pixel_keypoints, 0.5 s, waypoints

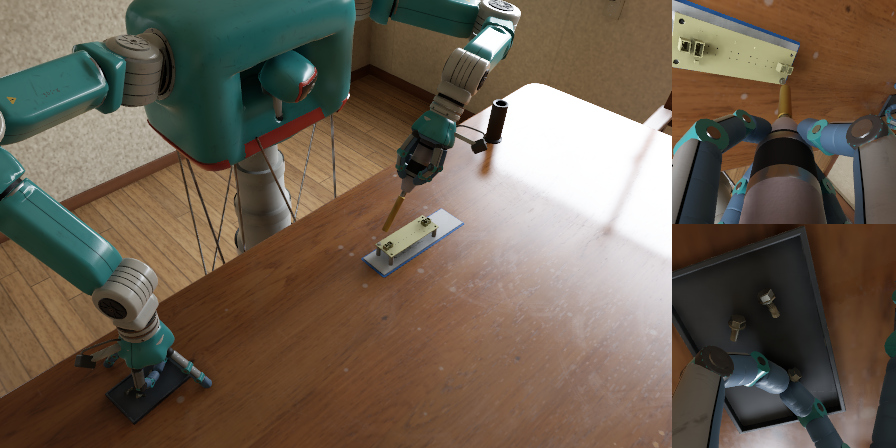R -298 251 928, -1 74 67, 21 -66 72, 0, tips 0 -6 111, 87 0 116, 0 6 111, -88 0 115. L 147 -93 1076, -42 87 27, 34 43 -84, 27, tips 0 21 121, 20 0 122, 0 -19 122, -20 0 122. Base. Camera 816, 1 -74 -67

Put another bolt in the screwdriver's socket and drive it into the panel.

R303647487316723486323704490t500503498i493500503m500495497r505500503 L604341500578430505571422494t500475485i458506459m500537468r542508462 B500500500
